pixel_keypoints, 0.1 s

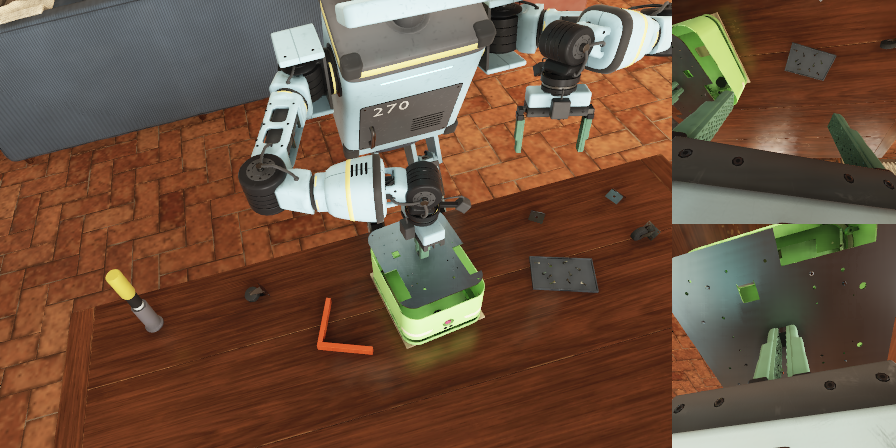R 191 58 1112, 13 63 76, 34 70 -63, 8. L 439 -163 1035, 9 81 58, 98 1 -17, 110. Base. Camera 1862, -13 -63 -77

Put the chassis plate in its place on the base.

R585484498583532497586541501 L720298500 B500505500
